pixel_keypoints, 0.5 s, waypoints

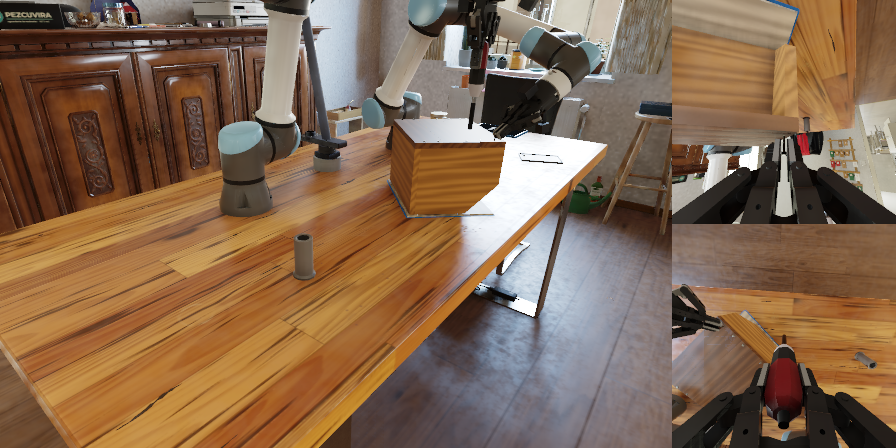R 303 -354 908, 0 90 43, -59 35 -73, 30. L 431 -242 1110, -75 66 3, 34 42 -84, 6. Camera 489, 1 -90 -43

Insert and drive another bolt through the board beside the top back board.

R650153500645247496638248504 L700312500670361494660356505
